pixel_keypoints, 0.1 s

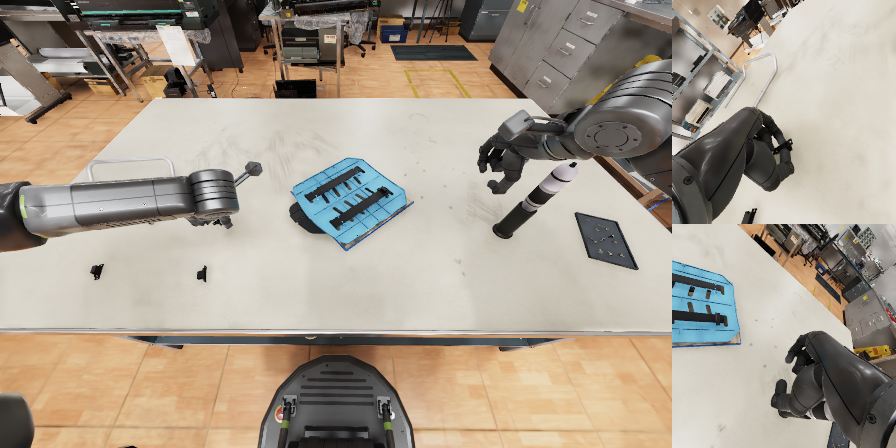R 304 -88 456, 1 59 81, 2 -81 59, 16, tips 17 25 106, 17 69 108, 7 44 74, -10 40 66, -21 39 59. L -294 -3 576, -6 55 83, 83 49 -27, 0, tips 18 -35 106, 19 -56 108, 7 -44 66, -10 -42 59, -21 -41 54. Base. Camera 1251, 0 -59 -81

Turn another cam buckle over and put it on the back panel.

R687346498649439497643424491t500500500m500500499r500500500l500500500 L365444494391494495384487499t500497498i501503498m500500500r500501500l500500500 B500500500
